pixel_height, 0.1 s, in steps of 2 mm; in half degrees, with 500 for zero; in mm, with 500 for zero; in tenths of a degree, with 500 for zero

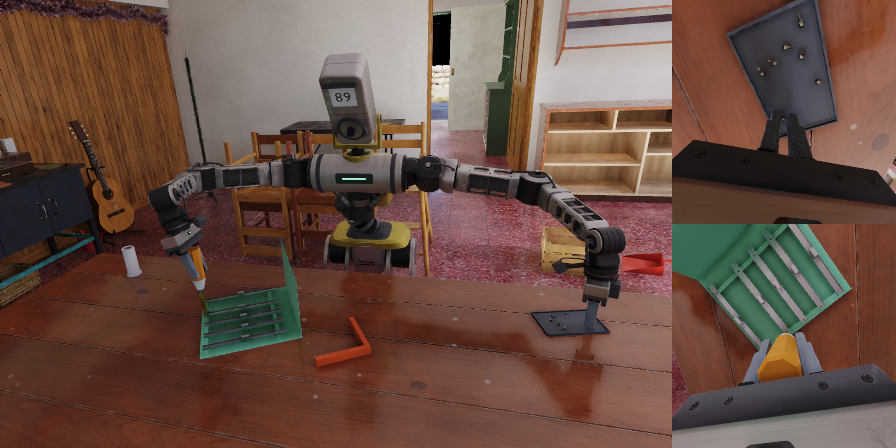R -398 508 1005, 26 96 -6, -20 -1 -98, 33. L 575 631 870, 0 100 0, 55 0 84, 12. Base. Camera 1417, -2 37 93, 100 6 0

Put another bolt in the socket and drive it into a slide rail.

R198270454500500500490 L589320391
